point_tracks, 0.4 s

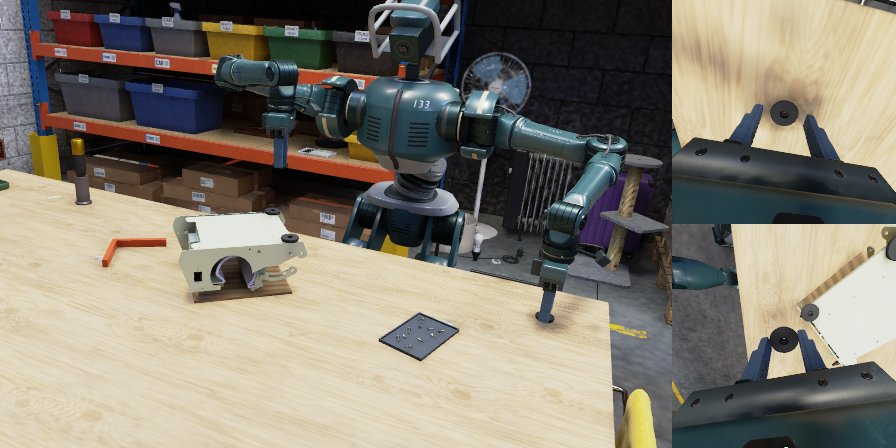R -136 -157 1371, -5 93 35, -14 34 -93, 38. L 448 182 1183, -6 93 35, -44 29 -85, 58. Base. Camera 579, 6 -94 -35
0: (280.7, 110.5, 1.329)
1: (282.4, 156.7, 1.398)
2: (276.9, 162.2, 1.344)
10: (556.4, 257.2, 1.141)
11: (542.9, 316.6, 1.150)
12: (547.4, 301.1, 1.216)
base: (0.000, 0.000, 0.000)

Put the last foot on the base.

0: (280.7, 110.5, 1.329)
1: (280.6, 158.4, 1.381)
2: (278.7, 160.4, 1.362)
10: (555.3, 261.4, 1.144)
11: (541.9, 320.6, 1.153)
12: (546.4, 305.0, 1.219)
